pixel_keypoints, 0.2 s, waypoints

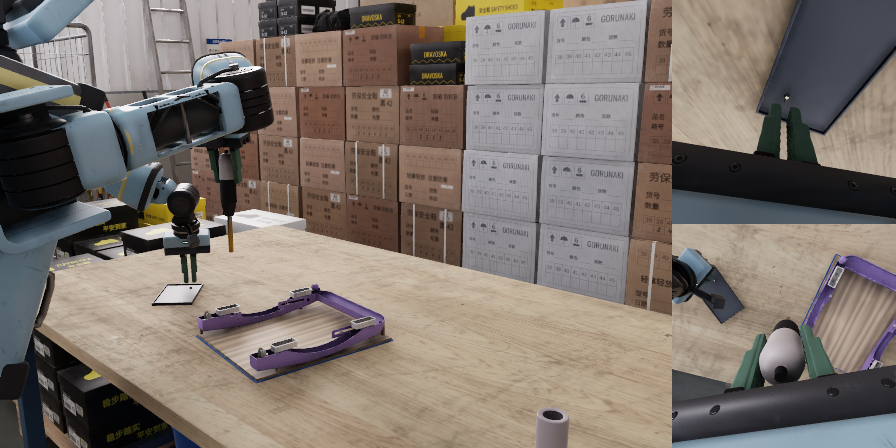R -233 -102 1391, 9 91 40, 94 5 -33, 35. L -373 136 1648, -1 93 36, -98 6 -17, 8. Base. Camera 514, -2 -98 -22

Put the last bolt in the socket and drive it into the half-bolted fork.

R383346500388428496396428504 L351519502348584501362583502 B500500500
